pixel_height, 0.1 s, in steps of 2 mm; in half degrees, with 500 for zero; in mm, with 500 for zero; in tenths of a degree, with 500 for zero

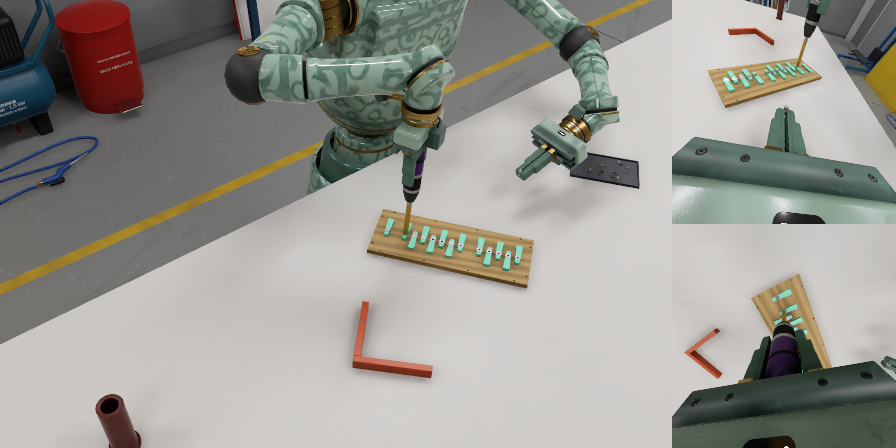R 145 771 966, -2 100 0, 49 1 87, 33. L 390 860 1081, -78 39 -49, -54 0 84, 2. Base. Camera 1704, 0 68 73, 100 -1 0

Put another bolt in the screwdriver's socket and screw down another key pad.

R417171465496500508490 L523171422500500500498 B500500500
